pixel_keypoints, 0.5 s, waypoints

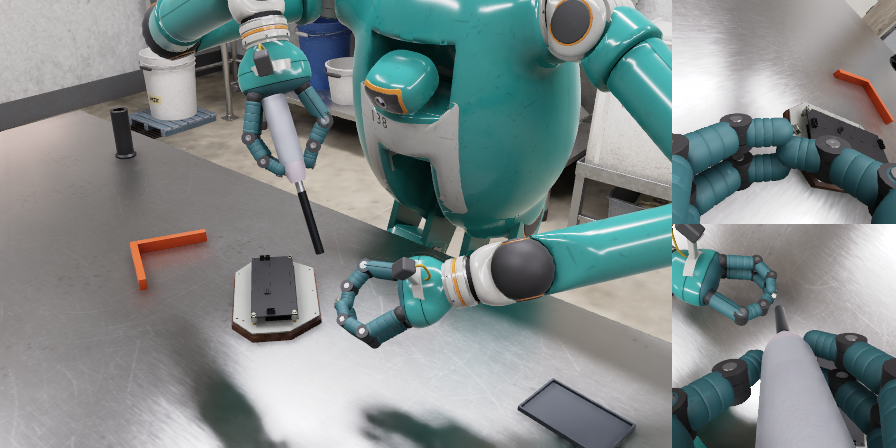R -52 -79 871, 22 97 8, -97 22 4, 18, tips 0 -18 143, 12 20 145, -12 16 145. L 4 108 883, -90 24 38, -1 -85 52, 0, tips 0 5 129, 12 -3 130, -12 -3 130. Base. Camera 608, -1 -88 -47

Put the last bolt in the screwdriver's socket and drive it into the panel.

R446280494475418497456424498t500526486i500473487m500483493 L590596500t500497499i500503498m500503499
